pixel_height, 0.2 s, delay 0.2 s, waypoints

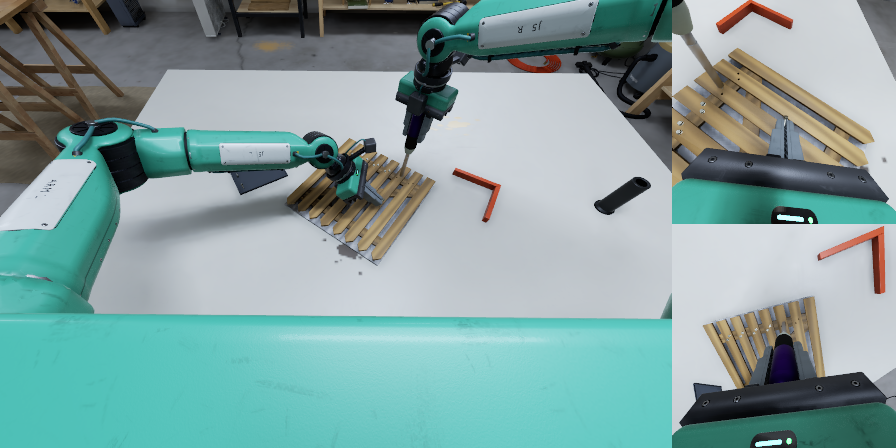R 186 425 510, 1 100 0, 76 0 -65, 29. L 106 557 410, 69 71 -13, -18 0 -98, 2. Base. Camera 602, 0 86 52, 100 0 0

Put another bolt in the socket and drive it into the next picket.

R413134173501500500471 L375200039500500500498 B500500501
